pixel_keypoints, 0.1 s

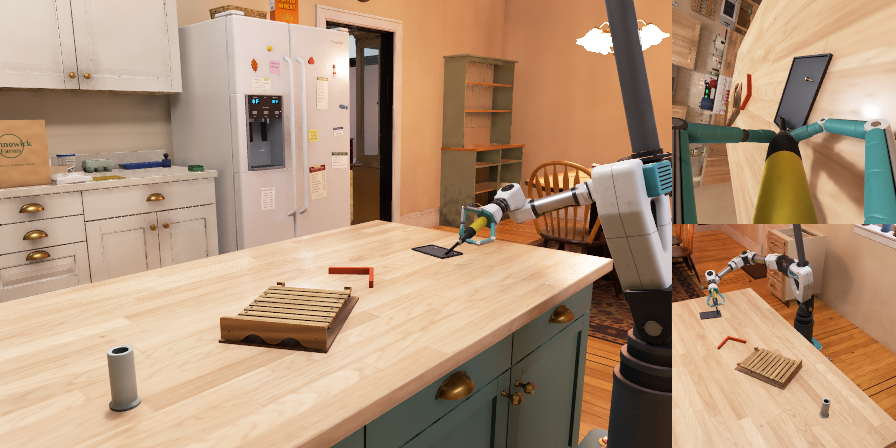R 406 66 1723, -73 56 -38, 51 83 25, 19, tips 0 -17 166, 15 7 166, -13 7 166. Base. Camera 446, -1 -98 -20

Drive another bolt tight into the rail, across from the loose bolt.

R643498500619524501622532499t500522485i474482477m519488485
